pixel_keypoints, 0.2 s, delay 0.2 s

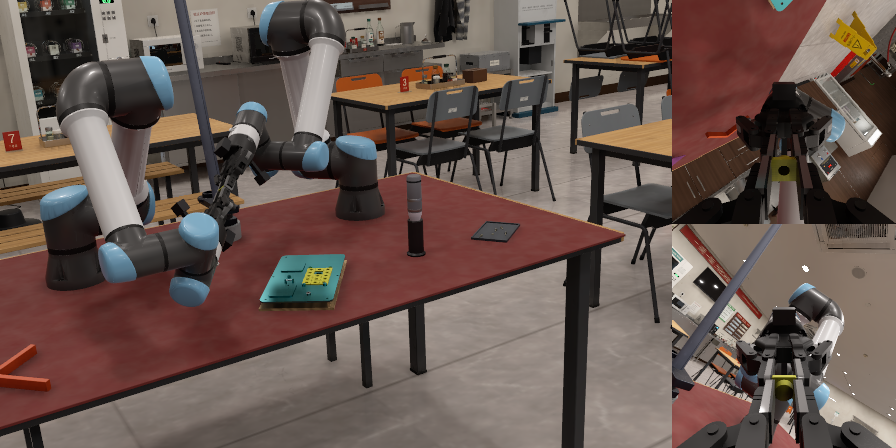R -259 -56 1721, 12 -68 72, 67 -48 -56, 14. L -251 -91 1759, -13 68 -73, 67 -48 -56, 19. Camera 1427, -6 -95 -30

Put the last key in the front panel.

R372516500379470503391453497 L402393500395435501387445499
